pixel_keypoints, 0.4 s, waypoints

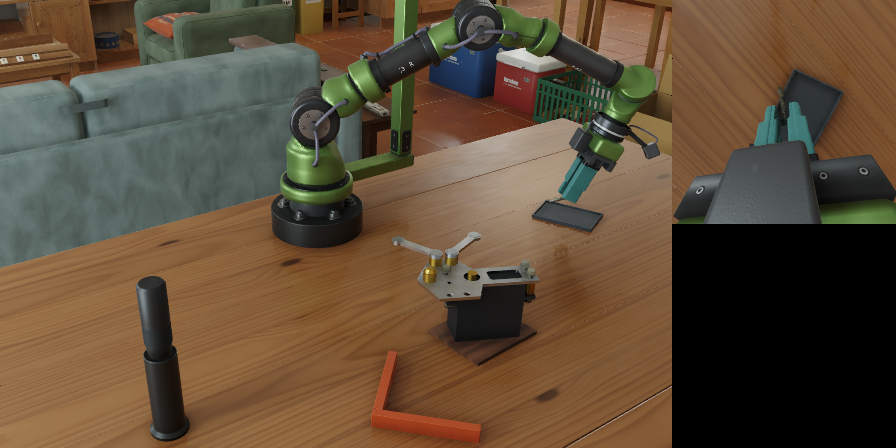R 434 -59 1390, -39 82 41, -2 -45 89, 14. Camera 647, 0 -89 -46

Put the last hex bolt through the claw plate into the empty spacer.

R743350453727450456719444447
